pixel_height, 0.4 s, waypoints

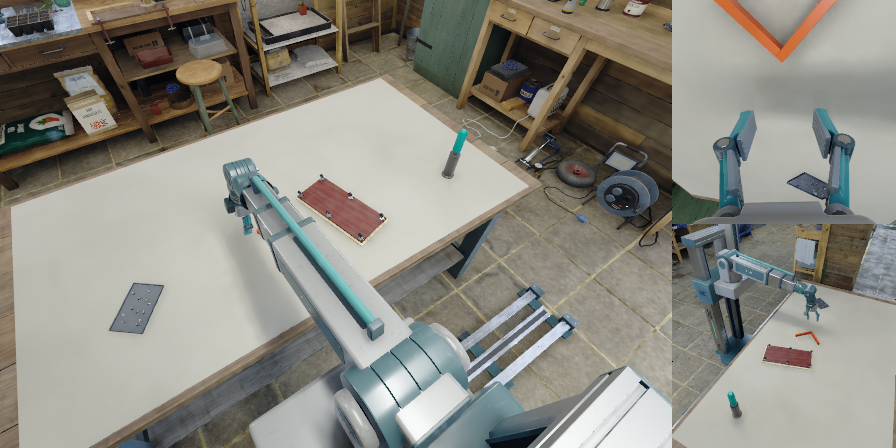R -286 795 617, -21 97 9, 48 18 -86, 60. Base. Camera 902, 0 79 61, 100 0 0

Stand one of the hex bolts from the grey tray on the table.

R192260105474528542500
